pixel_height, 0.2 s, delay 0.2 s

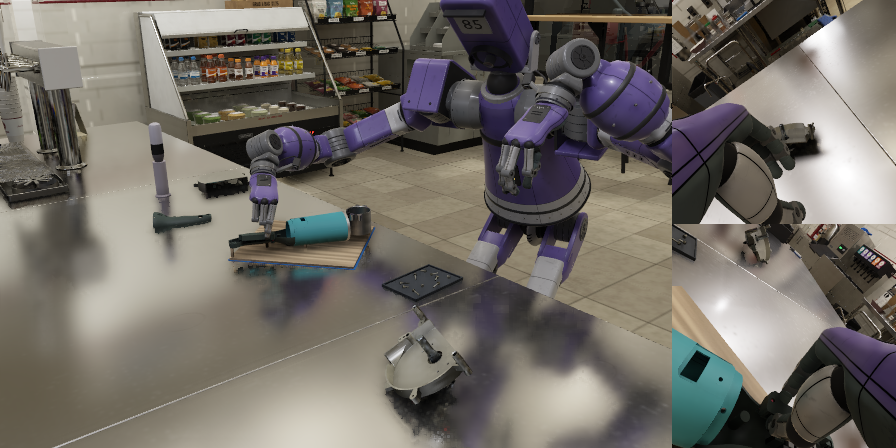R -174 517 1361, -9 98 -19, 12 -18 -98, 3, tips 16 34 124, 16 59 125, 7 45 63, -10 43 56. L 308 311 1029, 0 100 0, 76 0 65, 32, tips 15 -23 124, 24 -70 126, 7 -70 125, -10 -40 66. Base. Camera 572, -1 34 94, 100 2 0

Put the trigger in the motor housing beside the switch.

R266233051500500500497t503515495i502485494r500500500 L518183261500500500499t500500500m500500500r500499500
